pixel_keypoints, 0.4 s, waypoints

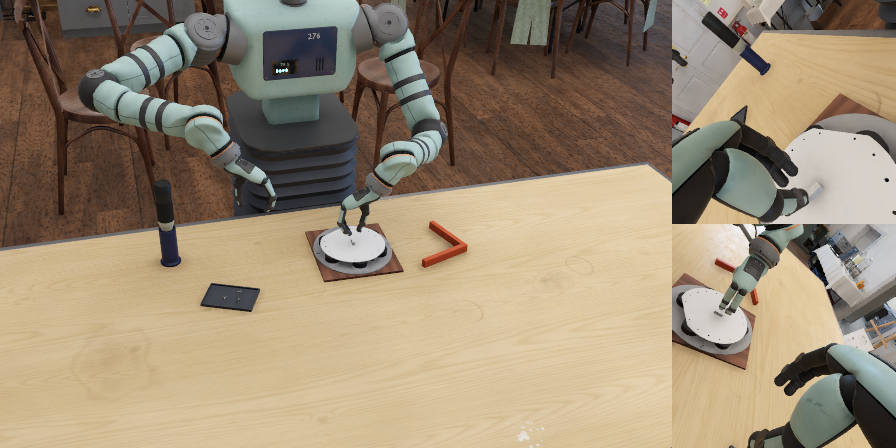R -176 -42 1673, -2 85 53, 97 14 -19, 46, tips 13 10 105, 20 69 105, 6 69 105. L 42 11 1830, -1 86 51, 97 -12 22, 13, tips 13 -27 104, 17 -52 105, 3 -52 105. Base. Camera 1050, 2 -85 -53

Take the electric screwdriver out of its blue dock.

R416395501t500500500i500500500m500500500 L518437498522502498511505499t499500500i500501500m500501500 B500500500
